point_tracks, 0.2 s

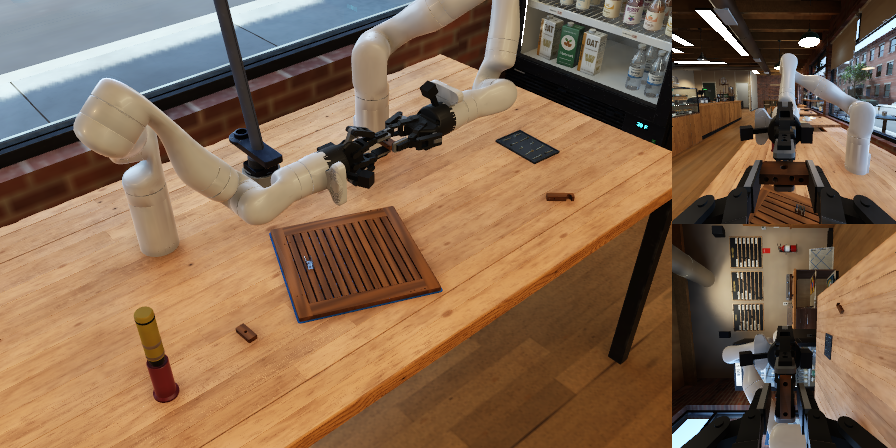R 88 -162 1416, 80 -39 45, 4 79 61, 27. L 119 -176 1434, -79 39 -47, -61 -46 64, 45. Camera 1770, -4 -79 -61
0: (331.0, 164.7, 1.361)
1: (377.9, 134.3, 1.401)
2: (377.9, 154.1, 1.430)
10: (433.6, 119.9, 1.491)
11: (381.9, 132.7, 1.455)
12: (402.5, 144.6, 1.413)

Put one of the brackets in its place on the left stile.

0: (331.9, 164.2, 1.362)
1: (378.8, 133.8, 1.402)
2: (378.8, 153.6, 1.431)
10: (433.6, 119.9, 1.491)
11: (383.4, 133.6, 1.452)
12: (400.9, 143.7, 1.417)
